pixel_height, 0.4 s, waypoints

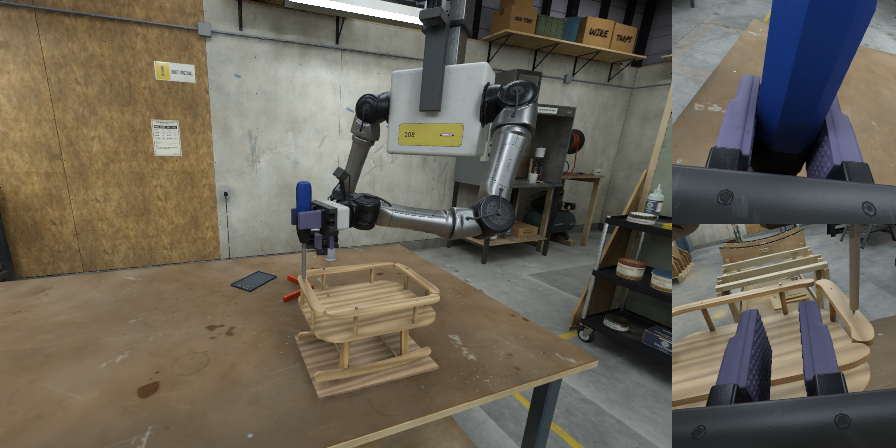R -22 266 824, 18 -17 -97, -98 0 -18, 22. L -76 169 690, -87 1 -49, -49 0 87, 32. Base. Camera 519, 1 25 97, 100 -3 0

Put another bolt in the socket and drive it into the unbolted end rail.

R324241253500499500500 L298219346500500500489 B500500500
